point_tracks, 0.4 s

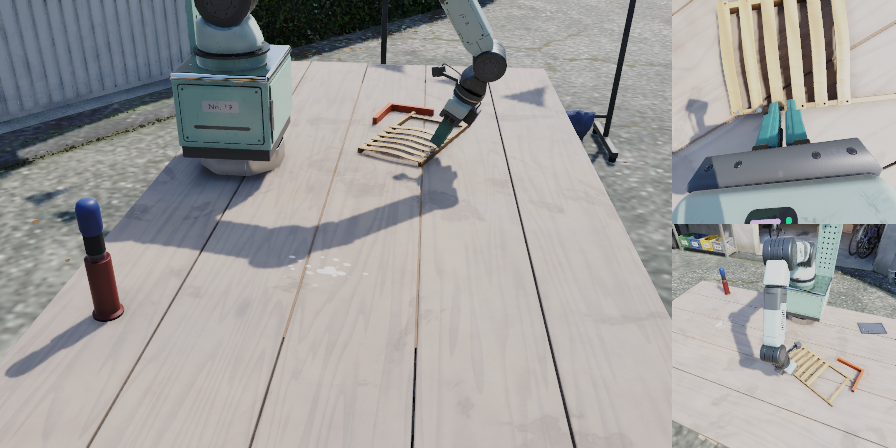R 242 -201 1585, -39 67 63, 46 -45 76, 11. Camera 634, 0 -88 -48
0: (463.8, 97.4, 1.510)
1: (435.5, 140.0, 1.573)
2: (440.1, 135.4, 1.597)

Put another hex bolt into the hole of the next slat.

0: (428.3, 74.7, 1.564)
1: (410.8, 122.0, 1.621)
2: (412.2, 116.7, 1.646)
